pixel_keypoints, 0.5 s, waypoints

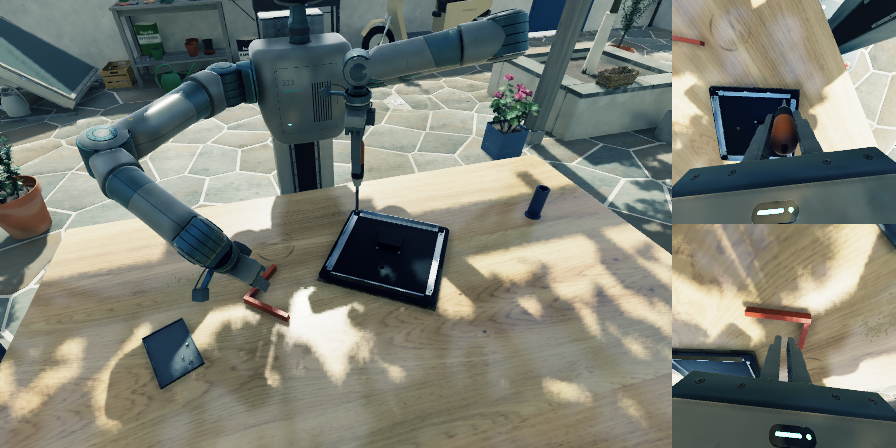R -181 146 876, 24 45 86, -87 -30 40, 11. L 58 -166 1010, 3 77 64, 16 -63 76, 36. Base. Camera 743, -3 -76 -64

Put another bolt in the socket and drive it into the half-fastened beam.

R346587448371637434359632430 L519360527519415512519421539 B500500500
